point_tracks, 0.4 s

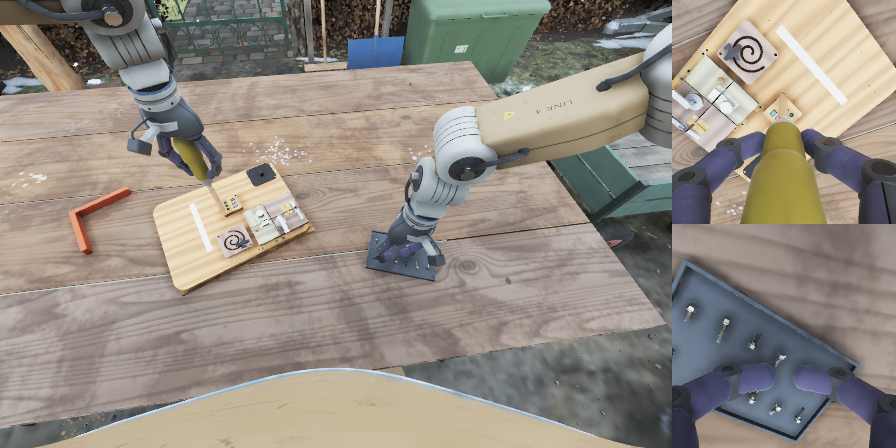R 127 73 610, -11 57 81, -94 20 -27, 11, tips 0 -14 129, 0 14 130. L -258 -101 537, -1 54 84, -98 -17 9, 22, tips 0 19 146, 0 -19 146. Base. Head 0 57. Camera 569, 0 -54 -84
0: (412.7, 225.1, 0.513)
1: (400.4, 255.1, 0.614)
2: (387.5, 258.5, 0.605)
3: (0.000, -0.014, 0.129)
4: (0.000, 0.014, 0.130)
10: (168.7, 115.4, 0.436)
11: (188.7, 168.2, 0.539)
12: (209.3, 171.5, 0.535)
13: (0.000, 0.019, 0.146)
14: (0.000, -0.019, 0.146)
base: (0.000, 0.000, 0.000)
head: (-0.001, 0.994)

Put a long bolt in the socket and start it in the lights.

0: (412.8, 225.2, 0.512)
1: (400.5, 255.2, 0.614)
2: (387.7, 258.5, 0.606)
3: (0.000, -0.013, 0.130)
4: (0.000, 0.013, 0.130)
10: (170.2, 118.3, 0.440)
11: (193.4, 170.8, 0.542)
12: (206.7, 172.9, 0.540)
13: (0.000, -0.012, 0.129)
14: (0.000, 0.023, 0.120)
